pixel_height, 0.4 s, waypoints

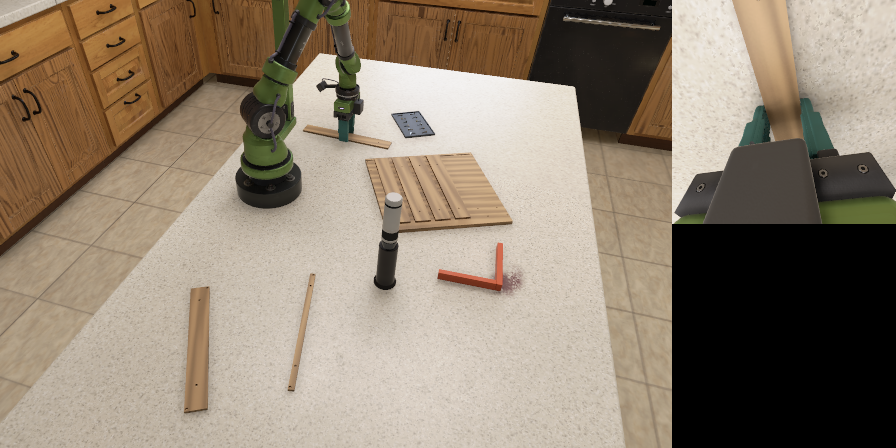R 38 759 1288, 0 100 0, -37 0 -93, 38. Camera 772, 1 66 75, 100 -1 0

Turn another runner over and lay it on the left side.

R346130021500499499496
